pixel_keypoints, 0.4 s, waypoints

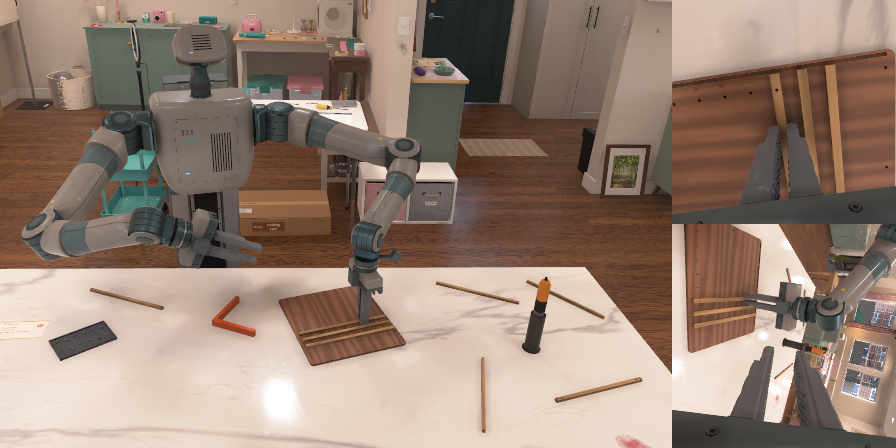R -198 71 1444, 85 26 46, 42 -86 -29, 24. L 76 265 1683, -2 89 45, 36 43 -83, 8. Base. Camera 1775, 3 -89 -45

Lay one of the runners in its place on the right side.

R371524500414554500421531500 L528586501529646497523634504 B500500500
